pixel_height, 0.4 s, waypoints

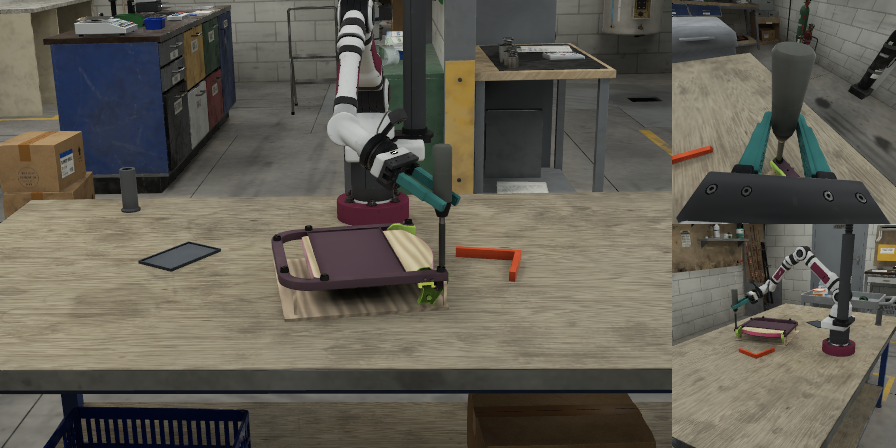R 175 437 1531, 70 42 -57, -63 0 -78, 34. Camera 635, -1 29 96, 100 3 0

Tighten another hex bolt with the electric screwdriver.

R444200198500500500466
